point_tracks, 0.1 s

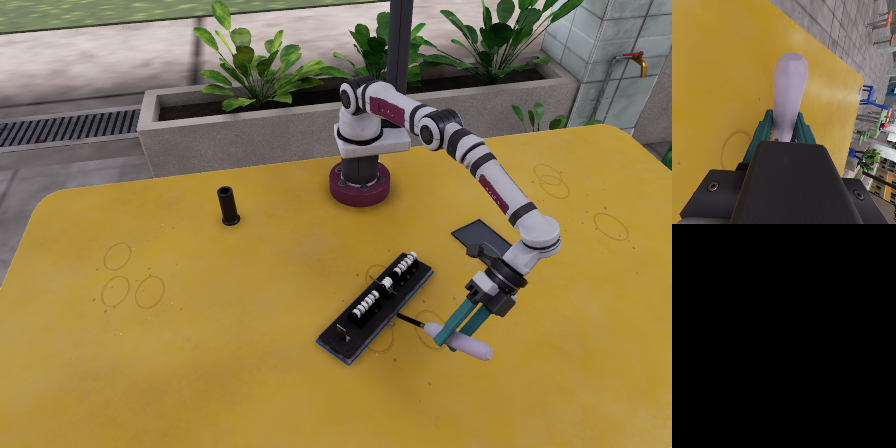R 200 210 870, -58 78 23, -73 -38 -56, 29. Camera 860, -2 -73 -68
0: (491.0, 290.4, 0.842)
1: (455.1, 343.7, 0.884)
2: (438.4, 336.9, 0.856)

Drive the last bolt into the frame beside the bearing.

0: (498.1, 293.4, 0.869)
1: (461.3, 344.6, 0.904)
2: (455.9, 343.8, 0.890)
